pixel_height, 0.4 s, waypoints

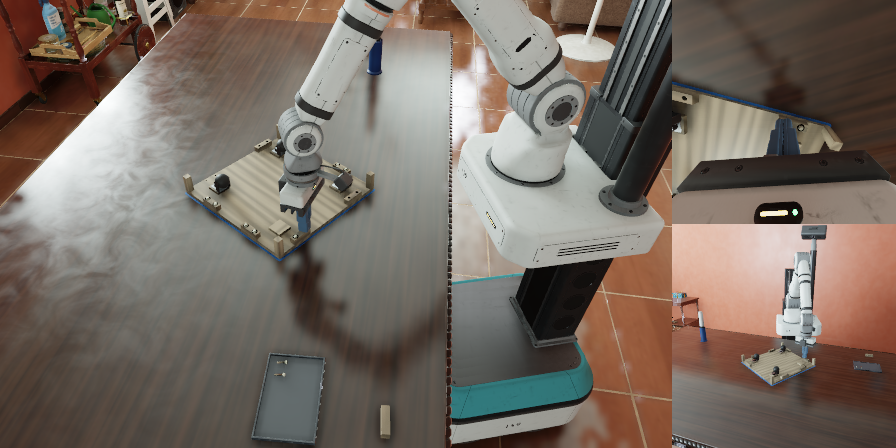R -63 738 788, -1 100 0, -36 0 -93, 0. Base. Camera 776, 0 68 73, 100 0 0

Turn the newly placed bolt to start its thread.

R304224036500456499505 B500500500
